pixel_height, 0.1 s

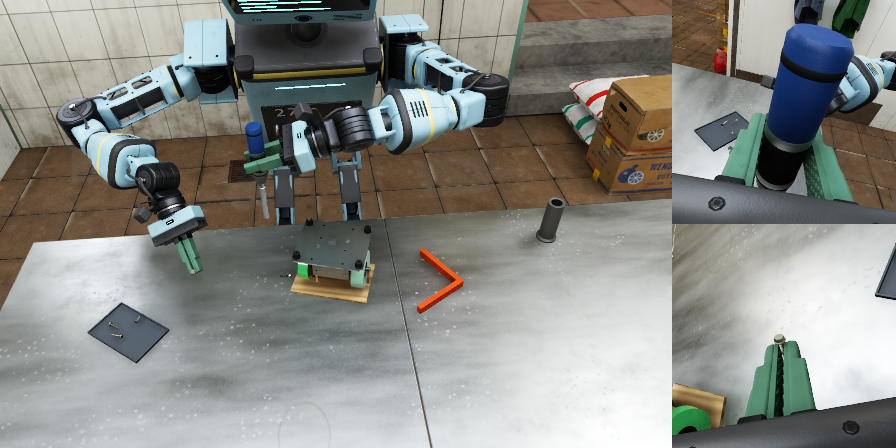R -325 837 787, 38 64 -66, -90 42 -11, 3. L -183 617 860, -96 25 -10, -10 0 99, 31. Base. Camera 948, -2 67 74, 100 3 0

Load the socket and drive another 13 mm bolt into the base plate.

R204259117488486500497 L251160331500500500469
